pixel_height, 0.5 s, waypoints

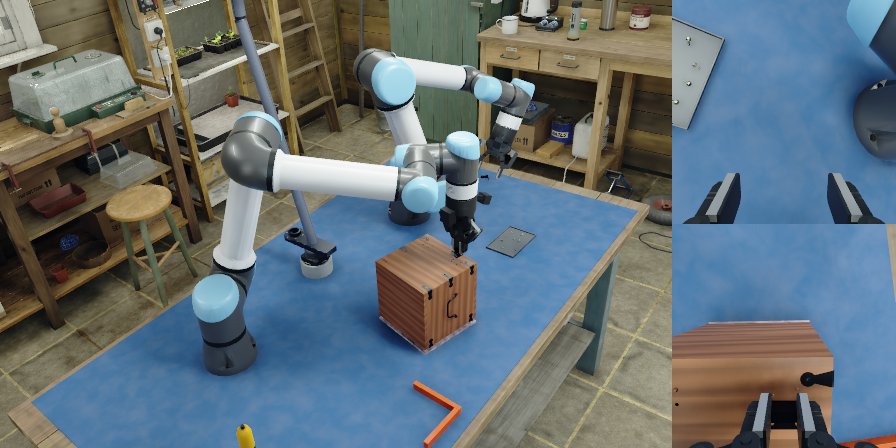R 225 926 1308, -1 100 2, 57 3 -82, 17. L 406 1006 1821, -39 89 -23, -86 -27 42, 58. Camera 1183, -5 54 84, 100 10 0

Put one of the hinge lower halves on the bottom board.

R459241257500500500492 L485164142528424493500
